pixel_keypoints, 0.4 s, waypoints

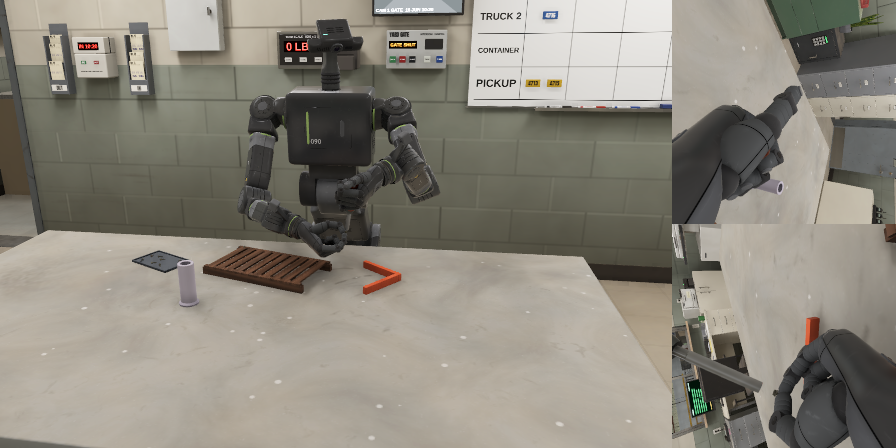R 33 26 1510, 96 -23 -15, 13 87 -48, 0, tips 18 39 106, 19 52 108, 7 45 63, -10 42 56, -22 42 51. L -21 -93 1326, -99 -9 -10, 2 -81 58, 0, tips 68 -94 80, 22 -43 74, 5 -37 69, -11 -36 67, -29 -45 74. Base. Camera 618, -1 -95 -31

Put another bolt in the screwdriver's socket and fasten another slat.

R468528500t500505497i501497498m500500500r500500500l500500500 L541445500490433500490443500t496498500i500499496m500498496r500499497l500499500 B500500500
